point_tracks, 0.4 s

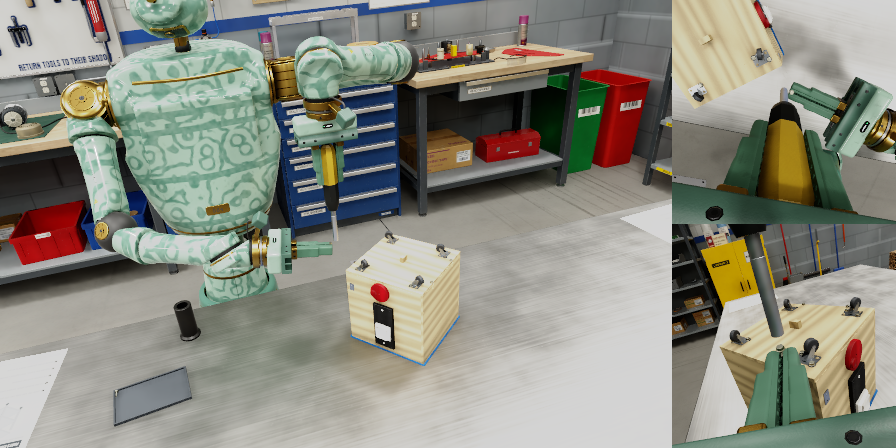R -20 51 1008, 100 -3 9, 9 45 -89, 2. L -12 -92 934, 8 88 47, -96 20 -19, 28. Base. Camera 730, -9 -88 -46
0: (267.5, 249.9, 0.997)
1: (325.2, 245.1, 1.017)
2: (326.0, 250.2, 0.998)
10: (322.8, 114.3, 0.878)
11: (316.8, 177.7, 0.930)
12: (340.6, 173.3, 0.939)
base: (0.000, 0.000, 0.000)

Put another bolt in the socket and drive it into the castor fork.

0: (267.5, 250.0, 0.997)
1: (325.2, 245.3, 1.017)
2: (325.9, 250.1, 0.999)
10: (319.6, 115.0, 0.878)
11: (320.8, 177.0, 0.932)
12: (330.8, 175.2, 0.936)
